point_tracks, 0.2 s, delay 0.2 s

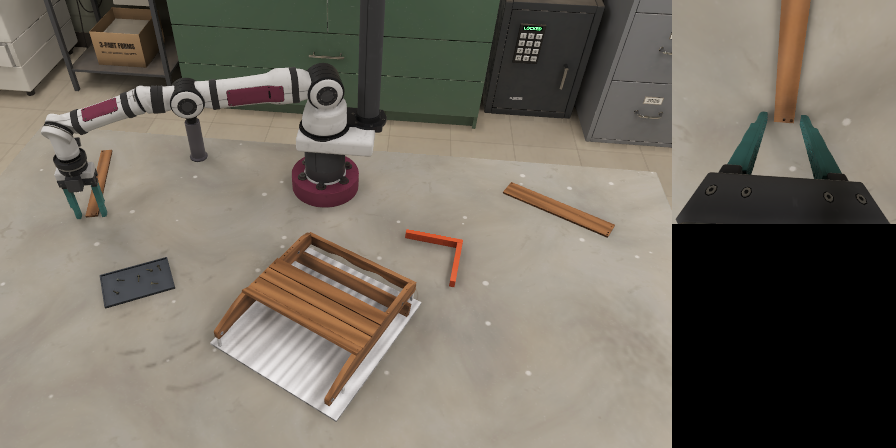R -596 -28 1461, 0 72 69, 99 -9 10, 48. Camera 997, 0 -72 -69
0: (75.1, 172.8, 1.378)
1: (75.5, 212.7, 1.458)
2: (104.4, 210.1, 1.464)

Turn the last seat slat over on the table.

0: (75.1, 172.9, 1.378)
1: (85.7, 211.8, 1.460)
2: (94.2, 211.0, 1.462)
